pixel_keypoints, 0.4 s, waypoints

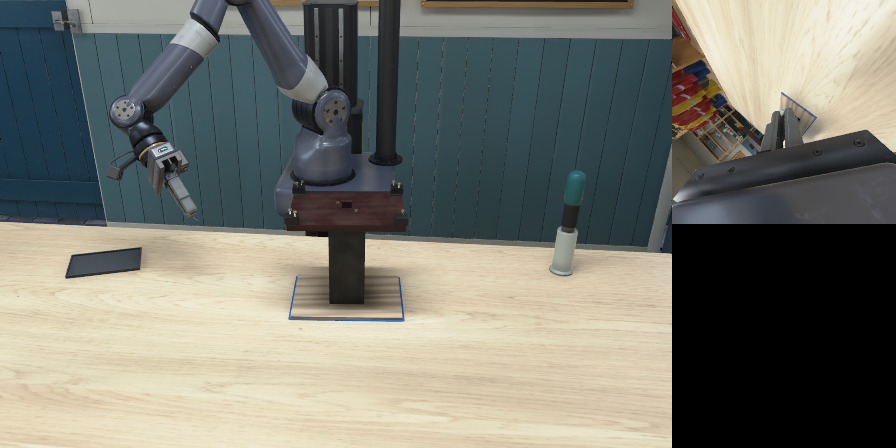R -281 -30 1193, 55 82 -18, -30 39 87, 6. Base. Camera 649, -1 -90 -43

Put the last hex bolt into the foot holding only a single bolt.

R346387460387458477382466468 B500500500
